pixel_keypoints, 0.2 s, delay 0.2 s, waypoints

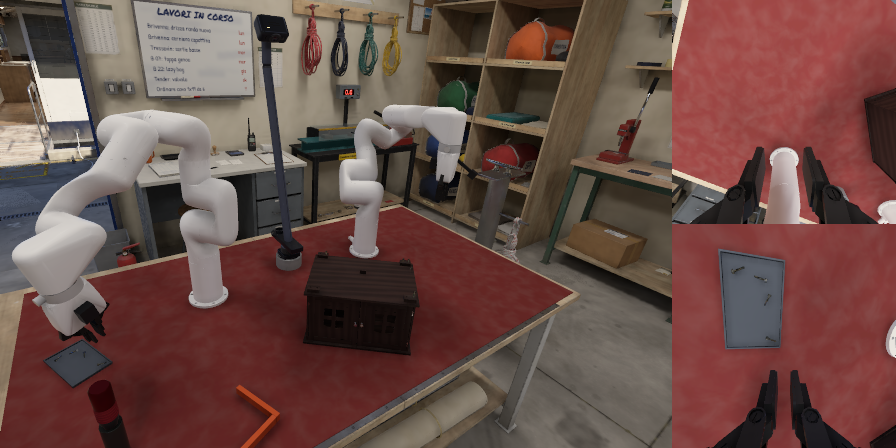R -587 259 874, -1 77 64, 47 -56 68, 13. L 385 -118 1317, -5 91 42, -44 36 -82, 40. Camera 762, 5 -90 -42

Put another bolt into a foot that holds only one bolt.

R237613555246666546260655543 L610402500
